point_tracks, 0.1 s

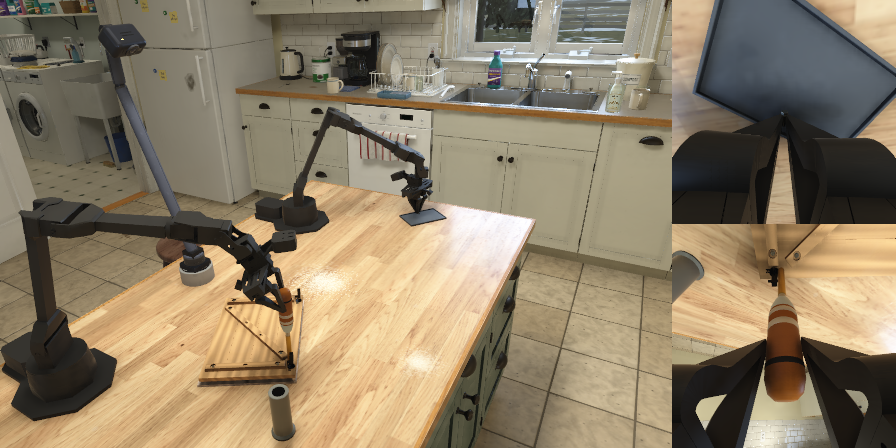R -112 169 1028, 54 75 39, -4 -43 90, 31. L 306 -51 1822, 5 89 46, -68 37 -63, 2. Camera 784, -5 -90 -44
0: (248.1, 261.6, 0.981)
1: (281.6, 309.1, 1.005)
2: (283.0, 295.3, 1.051)
10: (416.9, 180.1, 1.766)
11: (414.3, 210.5, 1.815)
12: (417.7, 208.5, 1.829)

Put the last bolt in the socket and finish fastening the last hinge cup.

0: (248.1, 261.6, 0.981)
1: (281.7, 308.5, 1.007)
2: (282.8, 295.8, 1.049)
10: (417.0, 180.2, 1.765)
11: (413.3, 211.7, 1.805)
12: (419.1, 208.4, 1.829)
